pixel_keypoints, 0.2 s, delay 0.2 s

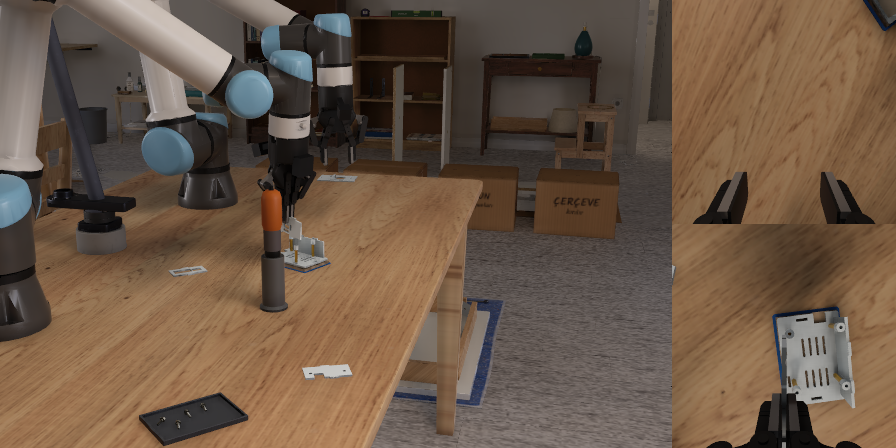R -95 -27 1625, -6 92 38, 73 -22 64, 2. L 4 -152 1864, 4 97 22, -98 8 -19, 50. Camera 524, 0 -96 -27

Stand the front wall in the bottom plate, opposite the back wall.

R448412509444503508450499506 L502313502486396503517394505
